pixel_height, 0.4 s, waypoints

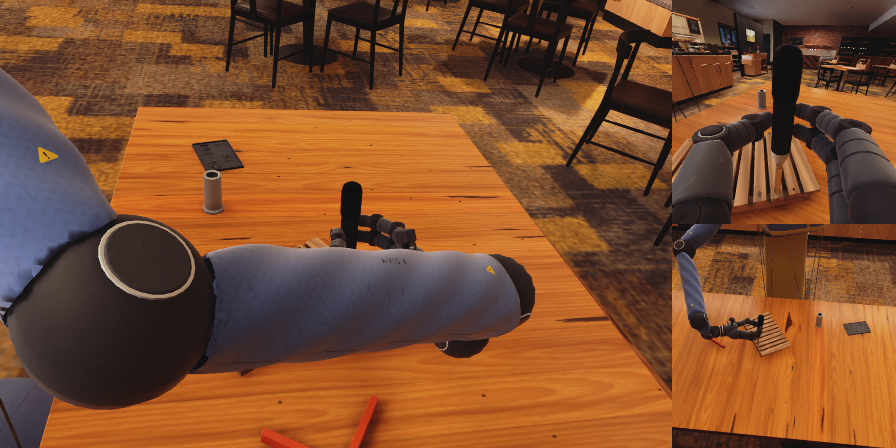R 80 530 710, -49 12 86, 87 0 50, 23, tips 0 -24 176, 15 21 178, -15 21 178. Base. Camera 708, 6 58 81, 100 -10 0

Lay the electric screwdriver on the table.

R344225176481501489485t500521491i500485495m500481493 B500500500
